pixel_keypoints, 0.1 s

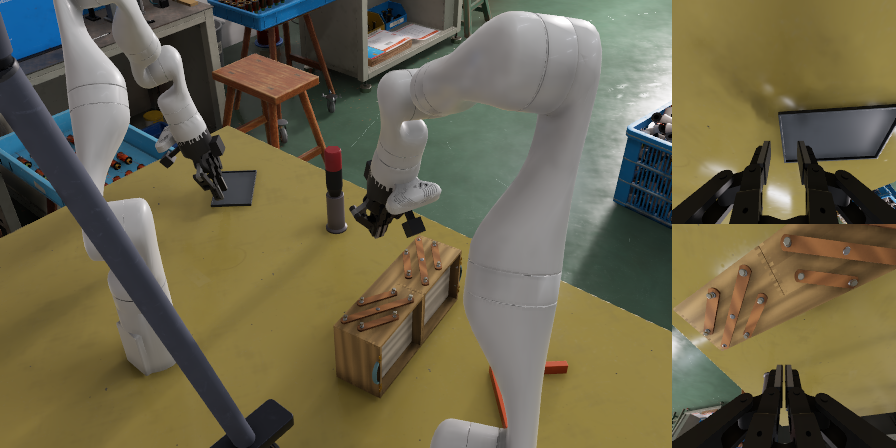R 75 2 1220, -11 59 80, -89 30 -35, 3. L -274 -87 1630, 31 77 55, 8 -60 80, 30. Camera 945, -4 -80 -60

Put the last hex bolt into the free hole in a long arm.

R552436502547499503534507501 L360378500
